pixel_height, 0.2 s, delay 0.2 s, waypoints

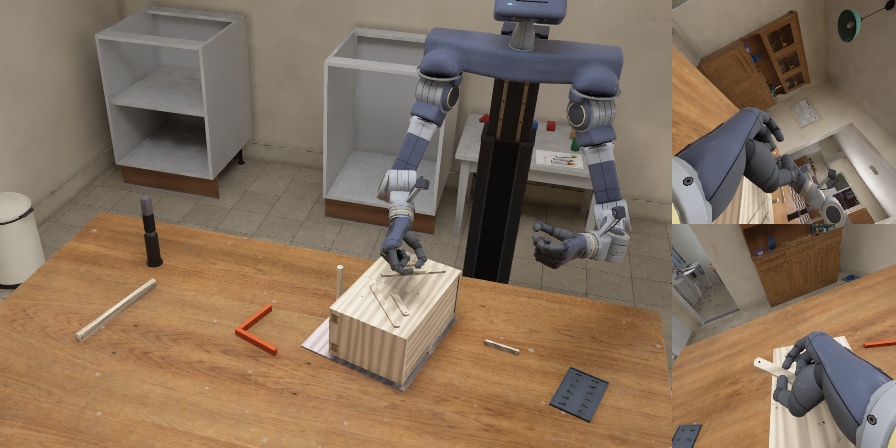R 203 984 1348, 51 65 -56, -77 6 -64, 4, tips 18 33 107, 18 58 108, 7 45 63, -10 43 56, -22 42 51. L 457 873 1359, -93 -28 26, 27 0 96, 12, tips 17 -28 107, 18 -66 108, 6 -44 74, -10 -40 66, -21 -39 59. Base. Camera 1230, 1 53 85, 100 -2 0

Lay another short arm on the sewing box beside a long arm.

R391282222529520519496t500510494i502489494m500500501r500500500l500500500 L530231358500501500501t501501500i500500500m500500500r500500500l500500500 B500500500
